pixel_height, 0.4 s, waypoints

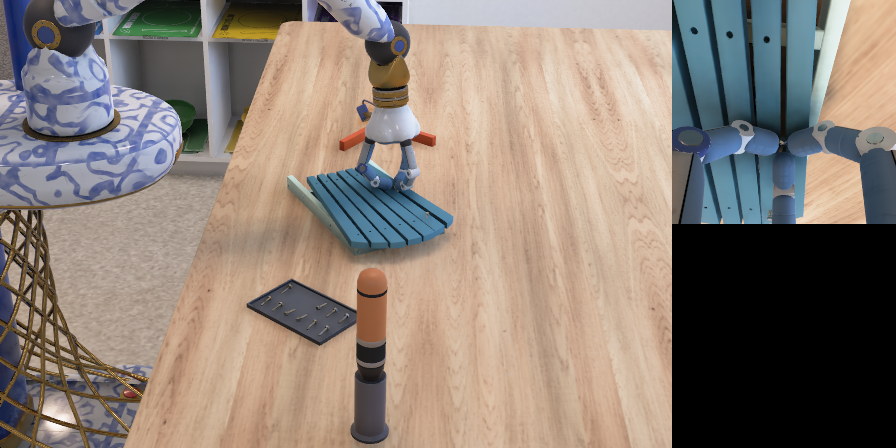R 102 867 1706, 7 99 -13, 100 -7 3, 10, tips 0 -13 132, 11 6 132, -11 6 132. Base. Camera 903, 0 48 88, 100 0 0

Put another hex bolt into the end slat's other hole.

R395187035506500503502t500499500i501500500m499501500 B500500500
